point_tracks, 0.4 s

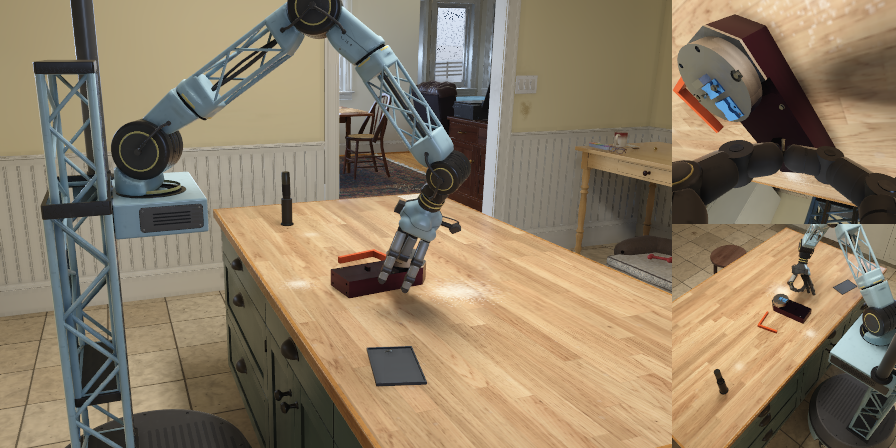R 157 73 1588, -35 68 64, -17 63 -76, 0, tips 0 -13 158, 30 113 166, 0 10 160, -30 114 166. Camera 1362, 0 -96 -26
0: (417.4, 219.2, 1.511)
1: (397.4, 249.1, 1.595)
2: (396.6, 254.3, 1.580)
3: (0.000, -0.013, 0.158)
4: (0.030, 0.113, 0.166)
5: (0.000, 0.010, 0.160)
6: (-0.030, 0.114, 0.166)

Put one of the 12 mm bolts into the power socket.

0: (426.3, 222.0, 1.540)
1: (398.2, 242.3, 1.631)
2: (395.6, 246.8, 1.616)
3: (0.000, -0.012, 0.157)
5: (0.000, 0.009, 0.160)
